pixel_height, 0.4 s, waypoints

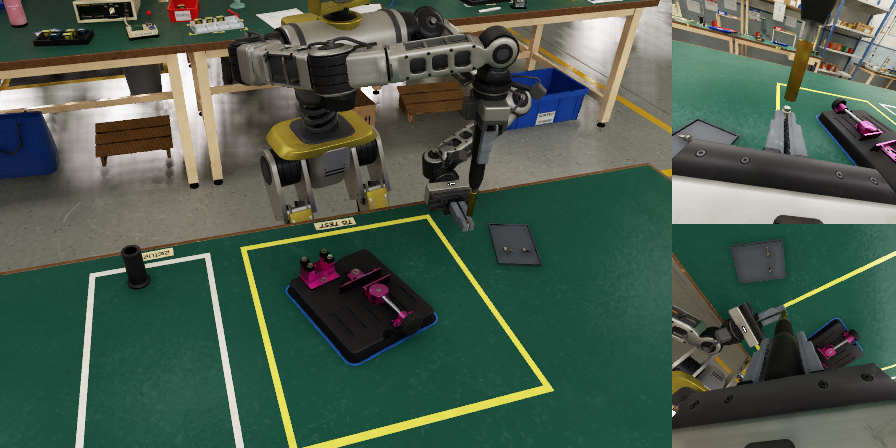R 281 564 993, 0 100 0, 7 0 -100, 34. L 281 747 1000, 21 15 -97, -98 0 -21, 4. Base. Camera 841, 0 60 80, 100 0 0

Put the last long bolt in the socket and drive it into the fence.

R478155268500500500490 L465223095500500500497 B500500500
